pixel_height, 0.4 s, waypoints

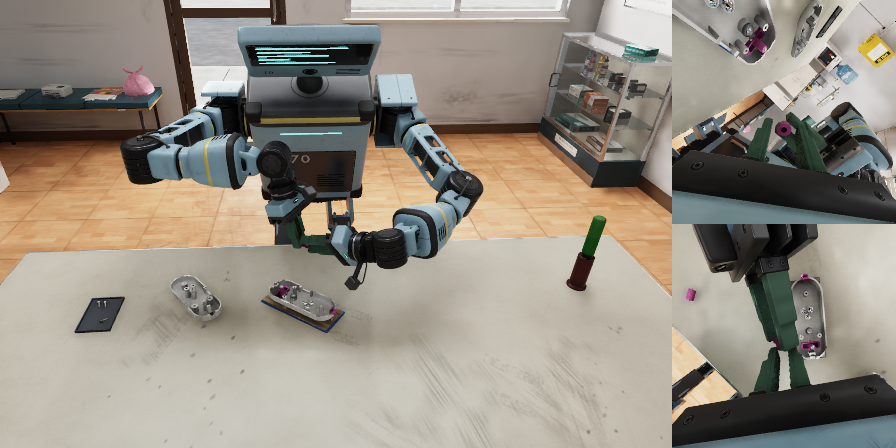R -85 635 926, 23 96 -12, -46 0 -89, 13. L -60 636 913, -86 26 44, -43 -83 -35, 32. Camera 785, 0 54 84, 100 0 0

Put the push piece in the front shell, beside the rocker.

R298240150500500500496 L309244149500500500495
